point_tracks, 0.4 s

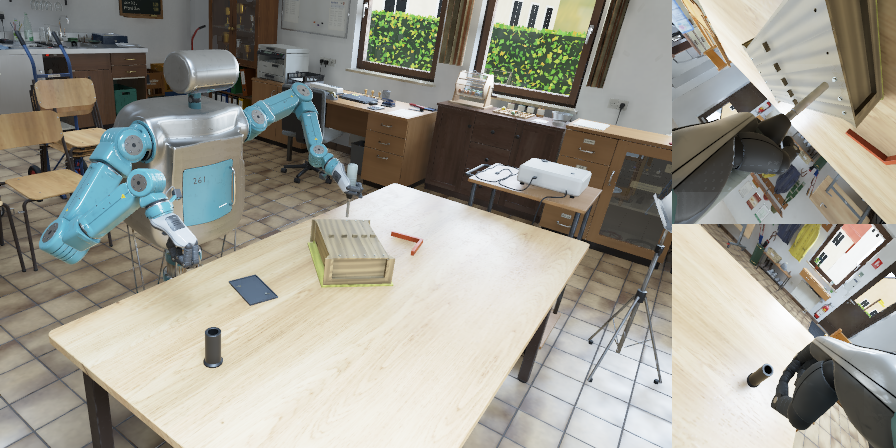R -368 108 1207, -9 91 41, 80 31 -51, 0, tips 18 40 106, 20 50 107, 7 44 66. L 110 -122 1820, 93 27 26, -2 -65 76, 0, tips 36 -63 103, 19 -34 72, 6 -35 71. Base. Camera 841, 10 -91 -40
0: (181.1, 222.5, 1.158)
1: (180.2, 266.1, 1.212)
2: (185.5, 269.0, 1.202)
3: (0.018, 0.040, 0.106)
4: (0.020, 0.050, 0.107)
5: (0.007, 0.044, 0.066)
10: (334.8, 180.0, 1.788)
11: (365.0, 188.1, 1.827)
12: (365.4, 191.3, 1.812)
13: (0.036, -0.063, 0.103)
14: (0.019, -0.034, 0.072)
15: (0.006, -0.035, 0.071)
base: (0.000, 0.000, 0.000)

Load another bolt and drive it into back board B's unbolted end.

0: (181.1, 222.6, 1.159)
1: (180.2, 266.2, 1.213)
2: (185.6, 269.1, 1.202)
3: (0.018, 0.042, 0.105)
4: (0.020, 0.048, 0.106)
10: (335.0, 179.1, 1.787)
11: (365.2, 187.4, 1.827)
12: (365.6, 190.7, 1.811)
13: (0.033, -0.068, 0.100)
14: (0.022, -0.045, 0.056)
15: (0.006, -0.043, 0.055)
